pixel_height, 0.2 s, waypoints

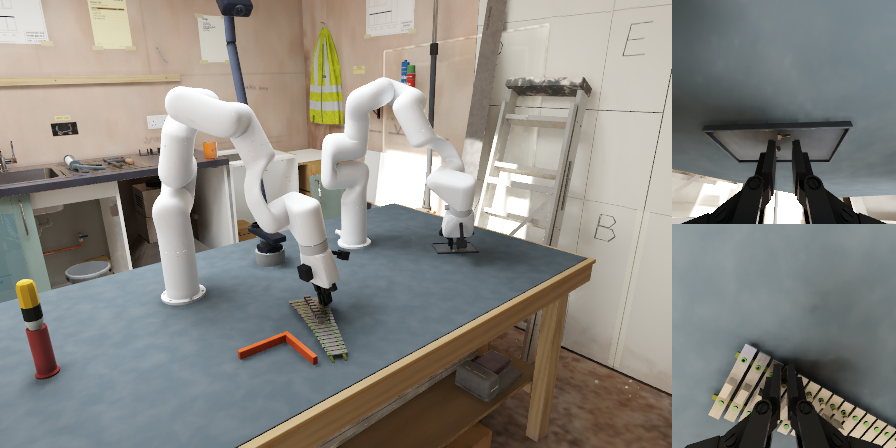R -44 573 1117, 14 98 13, 69 0 -73, 6. L 410 575 1517, 4 91 42, -100 3 5, 17. Camera 613, -1 31 95, 100 2 0

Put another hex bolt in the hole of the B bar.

R324295040500500500515 L454242034500498500500
